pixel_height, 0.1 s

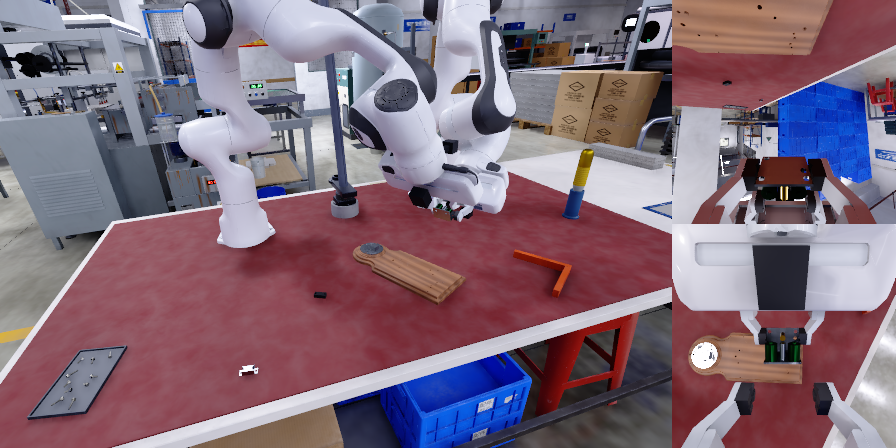R 202 288 679, 40 82 41, 72 0 -69, 50. L 242 339 722, -57 57 -59, 72 0 -70, 40. Camera 519, -2 44 90, 100 6 0

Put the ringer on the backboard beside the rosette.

R436200228500500500500 L447211180500500500460
